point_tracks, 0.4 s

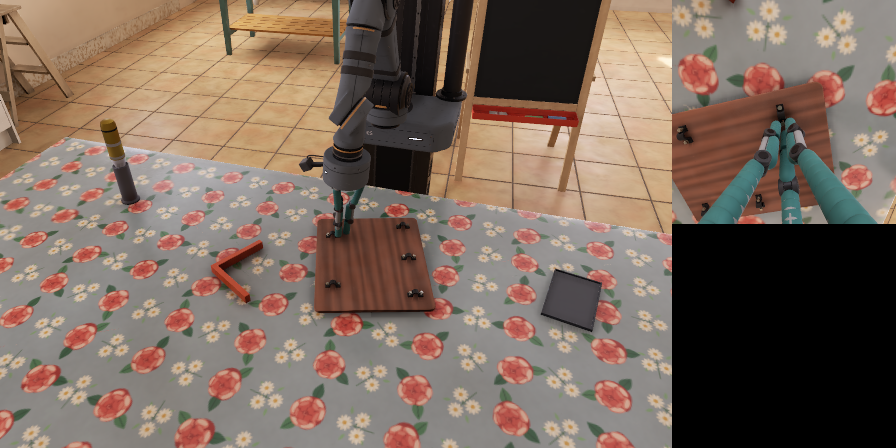R 12 11 1203, -6 79 60, -50 -55 67, 10. Base. Camera 766, -1 -80 -60
0: (343.7, 184.9, 1.130)
1: (343.4, 231.4, 1.193)
2: (337.0, 224.4, 1.213)
base: (0.000, 0.000, 0.000)

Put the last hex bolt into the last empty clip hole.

0: (343.7, 186.1, 1.132)
1: (343.2, 232.2, 1.195)
2: (337.2, 225.7, 1.214)
